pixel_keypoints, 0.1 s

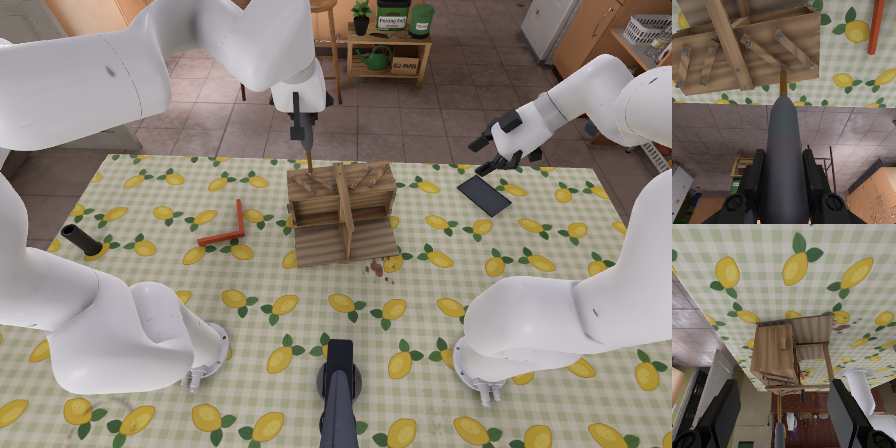R 353 -163 759, -57 44 69, -3 83 -55, 75. L -70 -243 686, 1 21 98, -100 -1 1, 32. Camera 796, 0 -55 -83

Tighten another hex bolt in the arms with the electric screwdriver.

L461286512463340509472341510
